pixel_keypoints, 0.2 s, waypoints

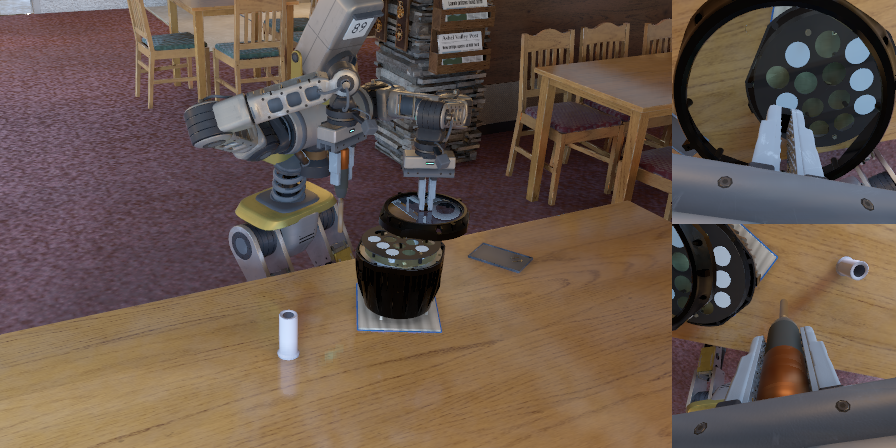R 11 -101 1640, -2 90 44, -61 34 -72, 31. L 203 -45 1758, -2 91 42, -100 -2 0, 8. Base. Camera 991, 2 -90 -44

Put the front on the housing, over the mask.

R506345500507424493501429507 L576403499568476500577477500 B500500500
